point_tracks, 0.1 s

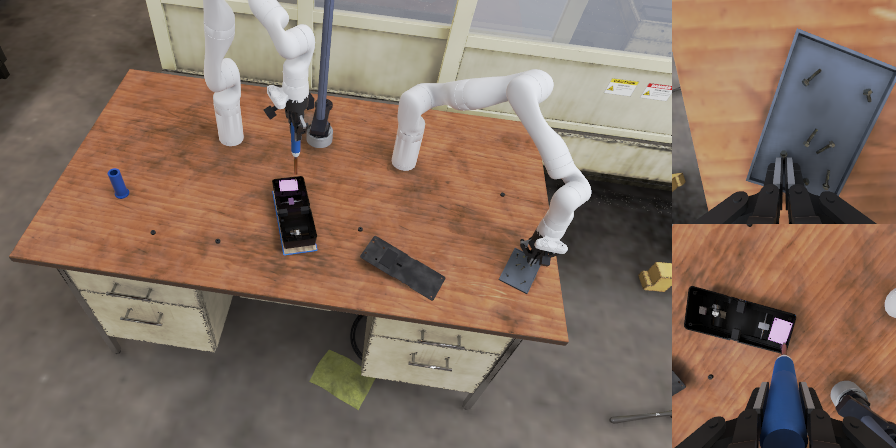R -124 -289 1618, -6 61 79, -45 -72 52, 30. L 636 111 1690, -5 61 79, -97 -21 9, 2. Camera 2151, 5 -61 -79
0: (294.6, 98.5, 1.523)
1: (298.0, 134.6, 1.605)
2: (291.4, 124.5, 1.631)
10: (545.9, 235.1, 1.596)
11: (528.7, 256.6, 1.691)
12: (535.6, 258.0, 1.689)

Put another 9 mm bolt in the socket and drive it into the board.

0: (294.6, 98.3, 1.523)
1: (297.4, 133.4, 1.607)
2: (292.1, 125.3, 1.628)
10: (545.8, 235.3, 1.596)
11: (528.8, 256.8, 1.692)
12: (535.1, 258.1, 1.690)
